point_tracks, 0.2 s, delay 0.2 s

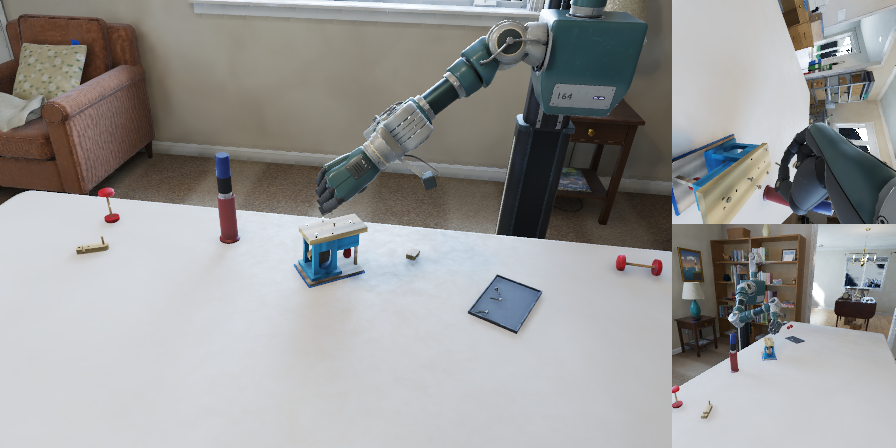R -18 -28 1042, -49 49 72, -61 40 -69, 0, tips 17 40 106, 19 52 108, 7 45 63, -10 43 56, -22 42 51. Base. Camera 662, 1 -86 -51
0: (358.0, 174.6, 0.955)
1: (329.1, 206.6, 1.049)
2: (322.7, 210.5, 1.035)
3: (0.017, 0.040, 0.106)
4: (0.019, 0.052, 0.108)
5: (0.007, 0.045, 0.063)
6: (-0.010, 0.043, 0.056)
7: (-0.022, 0.042, 0.051)
base: (0.000, 0.000, 0.000)

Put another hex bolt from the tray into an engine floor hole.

0: (367.1, 189.1, 0.956)
1: (330.2, 209.7, 1.050)
2: (323.9, 213.6, 1.036)
3: (0.018, 0.044, 0.104)
4: (0.020, 0.048, 0.105)
7: (-0.021, 0.042, 0.051)
